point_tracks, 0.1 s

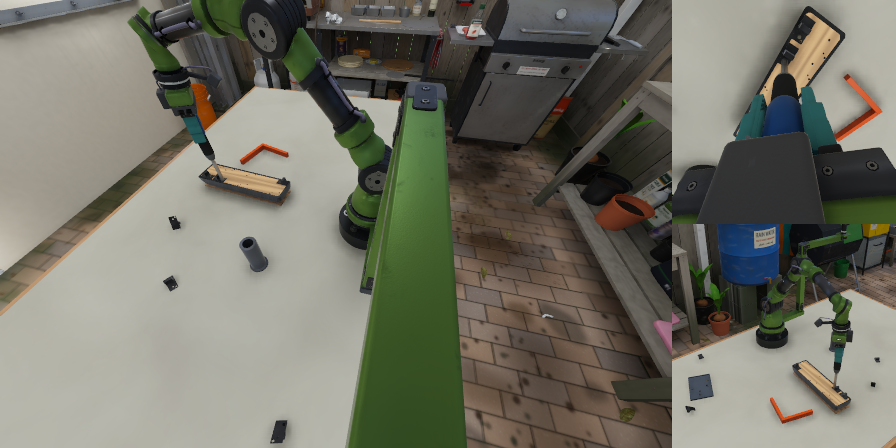R -379 -248 618, -5 63 78, -39 -73 56, 34. Camera 540, 0 -62 -78
0: (175.9, 85.0, 0.525)
1: (198.1, 138.2, 0.603)
2: (197.2, 128.3, 0.633)

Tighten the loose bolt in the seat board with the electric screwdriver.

0: (176.9, 87.0, 0.528)
1: (198.5, 136.4, 0.615)
2: (198.2, 132.7, 0.627)
